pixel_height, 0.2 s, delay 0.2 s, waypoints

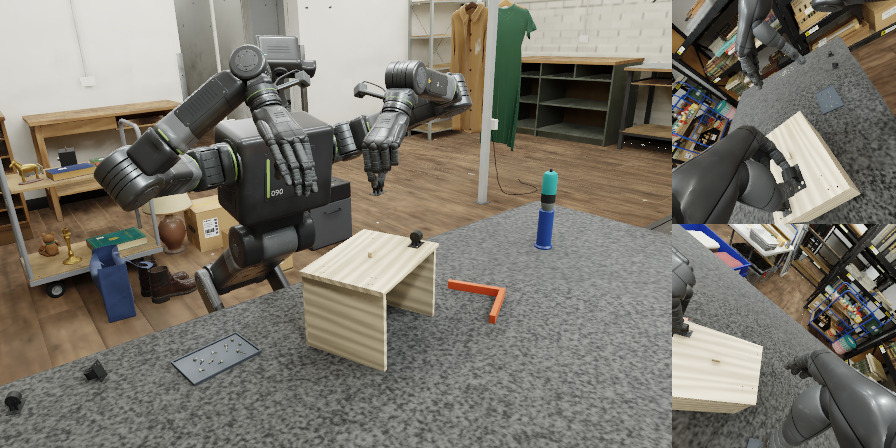R -90 262 931, 0 100 0, 57 0 -82, 96, tips 15 -12 123, 21 106 124, 4 106 125, -13 107 122, -28 104 102. L 75 301 1048, 0 100 1, 53 -1 85, 3, tips 15 -34 123, 16 -59 124, 7 -45 62, -10 -43 55, -22 -42 51. Base. Camera 600, -2 35 94, 100 4 0

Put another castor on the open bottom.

R293179339500500500500 L375179299499501501497t501489497i501510497m500500500r500500500l501500500 B500500500
